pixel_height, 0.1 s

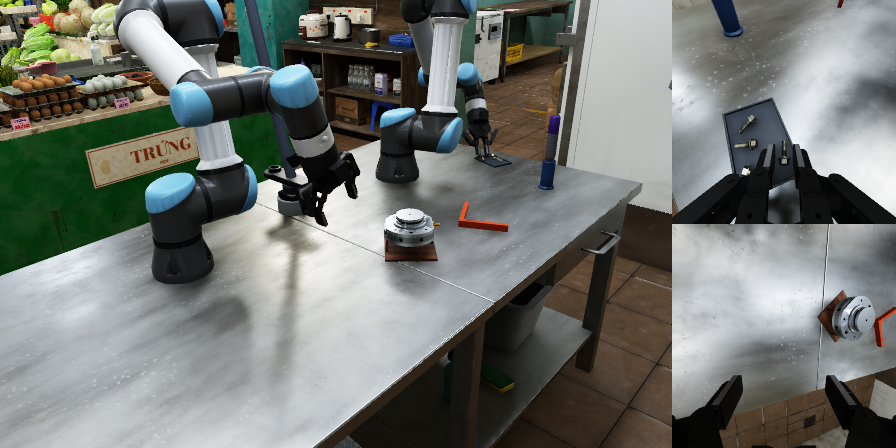R -16 442 1001, 24 94 25, 67 -34 66, 85. L 510 635 1909, 3 74 -67, -100 0 -4, 20. Camera 673, -2 43 90, 100 4 0

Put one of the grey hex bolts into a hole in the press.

R336206231 L481150033
